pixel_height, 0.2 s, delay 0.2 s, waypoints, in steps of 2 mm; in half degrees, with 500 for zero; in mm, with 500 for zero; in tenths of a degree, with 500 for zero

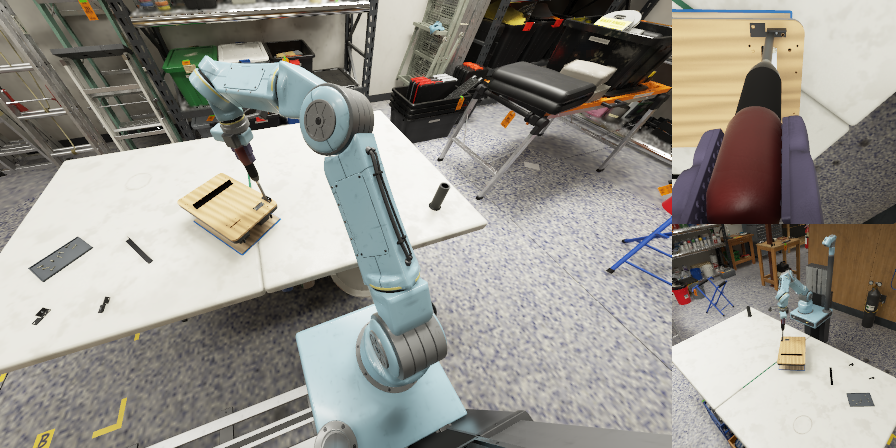R -248 387 554, 8 100 3, 94 -6 -34, 34. Base. Camera 673, 0 78 62, 100 0 0

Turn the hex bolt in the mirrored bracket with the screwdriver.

R248157143498500500491 B500500500
